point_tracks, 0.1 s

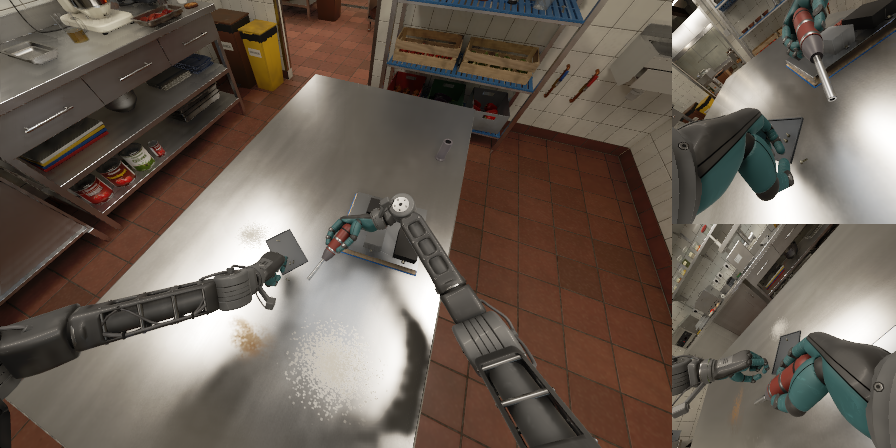R -5 63 662, -61 78 -14, -64 -38 67, 27, tips 15 24 124, 23 65 125, 6 67 125, -10 44 56. L -175 160 707, 1 51 86, -33 82 -47, 2, tips 17 -35 107, 18 -59 108, 7 -43 74, -10 -40 66. Base. Head 0 58. Camera 1478, 0 -52 -85
0: (357.6, 212.7, 0.678)
1: (338.6, 247.9, 0.646)
2: (328.5, 240.8, 0.677)
3: (0.015, 0.024, 0.124)
4: (0.023, 0.065, 0.125)
5: (0.006, 0.067, 0.125)
6: (-0.010, 0.044, 0.056)
10: (269.5, 259.9, 0.604)
11: (278.0, 276.9, 0.702)
12: (281.0, 270.6, 0.712)
13: (0.017, -0.035, 0.107)
14: (0.018, -0.059, 0.108)
15: (0.007, -0.043, 0.074)
16: (-0.010, -0.040, 0.066)
base: (0.000, 0.000, 0.000)
head: (0.001, 1.019)

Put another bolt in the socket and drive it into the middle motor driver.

0: (357.7, 212.5, 0.677)
1: (337.0, 246.4, 0.651)
2: (330.1, 241.6, 0.672)
3: (0.018, 0.055, 0.113)
4: (0.021, 0.051, 0.120)
5: (0.006, 0.052, 0.120)
10: (271.4, 261.0, 0.607)
11: (279.6, 277.6, 0.706)
12: (282.5, 271.5, 0.716)
15: (0.007, -0.044, 0.075)
